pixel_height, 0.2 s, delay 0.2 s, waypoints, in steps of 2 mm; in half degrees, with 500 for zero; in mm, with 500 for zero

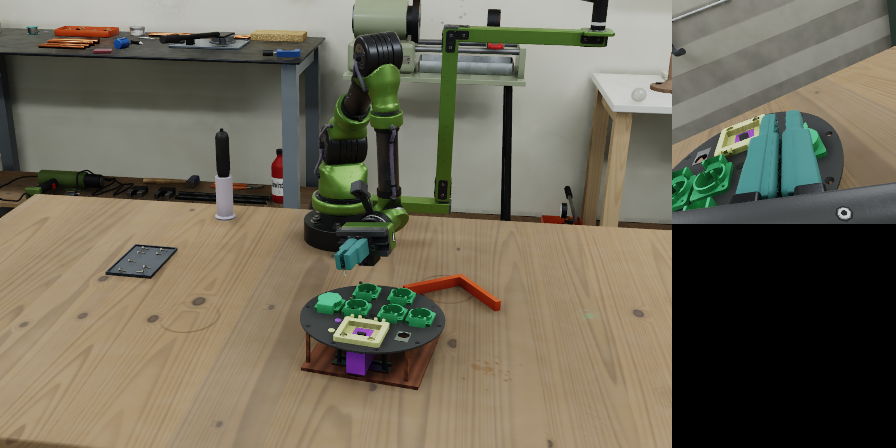R 19 579 1330, -40 2 -91, -90 16 40, 6. Camera 1466, 0 36 93, 100 -1 0

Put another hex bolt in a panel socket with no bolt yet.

R388259441497483523508
